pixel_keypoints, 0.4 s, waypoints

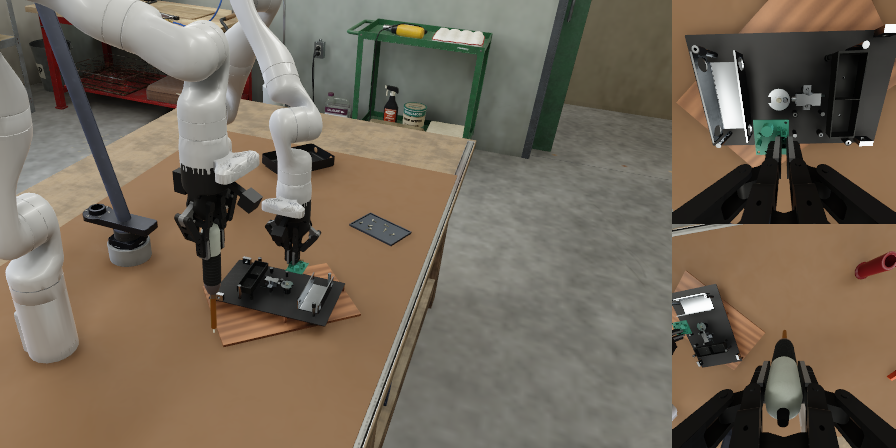R -207 27 946, -5 86 51, -45 43 -78, 31. L -99 67 1300, -6 86 51, -95 -21 23, 5. Camera 829, 6 -86 -51

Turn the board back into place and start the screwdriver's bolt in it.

R370424499382513495367530504 L451474498446543495454542502
